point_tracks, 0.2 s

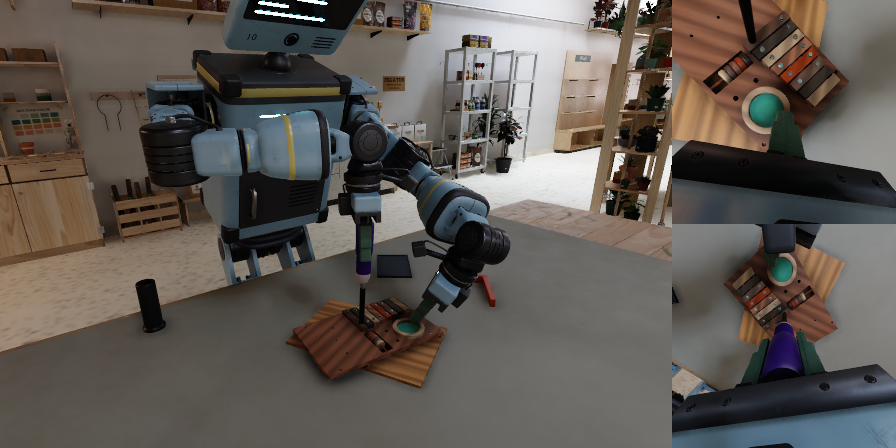R 53 52 726, 3 95 31, 9 31 -95, 34. L 170 188 779, -44 74 51, 47 -30 83, 0. Base. Camera 472, -3 -95 -31
0: (362.0, 188.9, 0.689)
1: (360.3, 244.7, 0.752)
2: (364.7, 255.2, 0.701)
10: (451.7, 274.9, 0.718)
11: (418.4, 311.4, 0.787)
12: (415.7, 316.2, 0.771)
base: (0.000, 0.000, 0.000)

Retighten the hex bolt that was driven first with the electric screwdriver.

0: (362.1, 188.5, 0.687)
1: (362.2, 245.7, 0.744)
2: (362.9, 253.6, 0.706)
10: (451.5, 275.7, 0.719)
11: (418.4, 312.1, 0.788)
12: (415.6, 316.9, 0.771)
